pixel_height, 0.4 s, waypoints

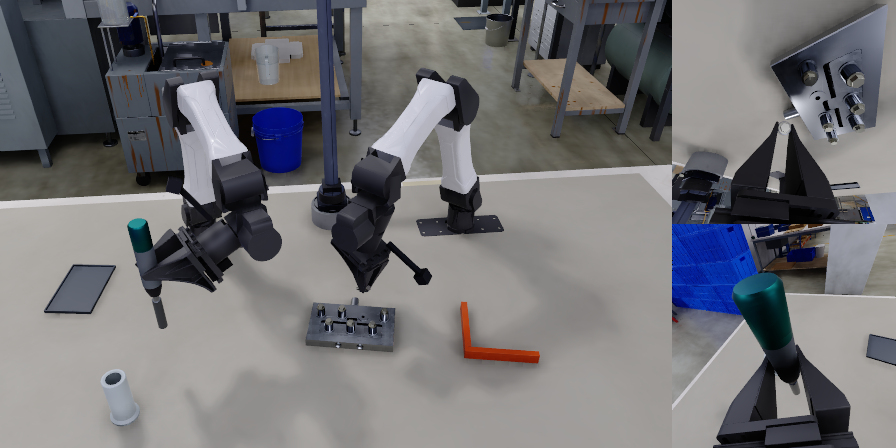R -310 613 746, -79 38 -48, -52 0 86, 30. L 48 789 900, -26 95 20, -71 -4 -71, 15. Camera 847, -1 58 81, 100 1 0

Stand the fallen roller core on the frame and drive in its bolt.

R145267234500500500490 L365285061481512479496
